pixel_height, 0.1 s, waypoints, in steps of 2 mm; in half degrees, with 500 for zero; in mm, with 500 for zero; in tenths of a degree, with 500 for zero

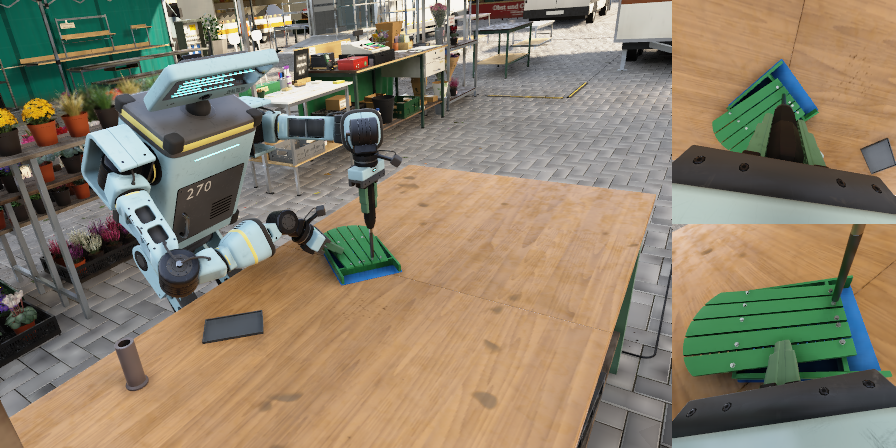R -53 678 1303, 70 64 32, 41 0 -91, 0. L 45 522 1250, 0 100 0, -58 0 -81, 32. Base. Camera 1484, -4 41 91, 100 9 0

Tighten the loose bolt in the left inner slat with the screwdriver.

R338249402500500501500 L368206479500500500468 B500500500
